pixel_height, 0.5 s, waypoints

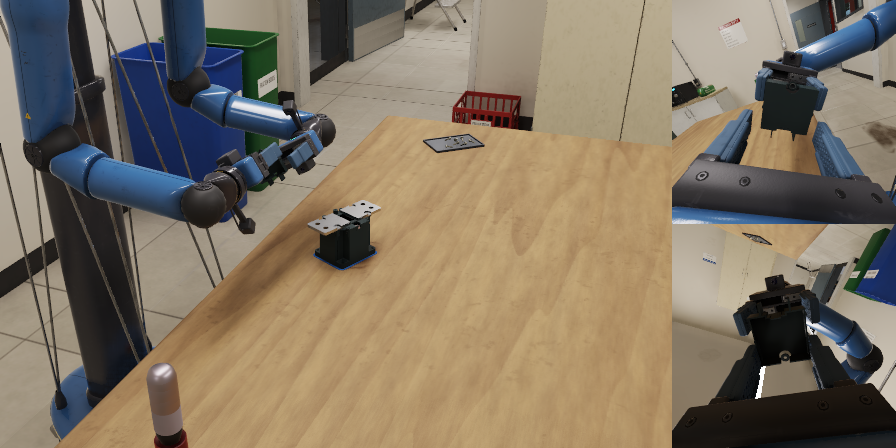R -153 518 1285, 35 0 94, -81 50 30, 58. L -124 550 1307, -35 0 -94, -81 50 30, 75. Base. Camera 737, -1 46 89, 100 2 0

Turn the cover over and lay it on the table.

R260157219500500500490 L274169187500500501460 B500500500
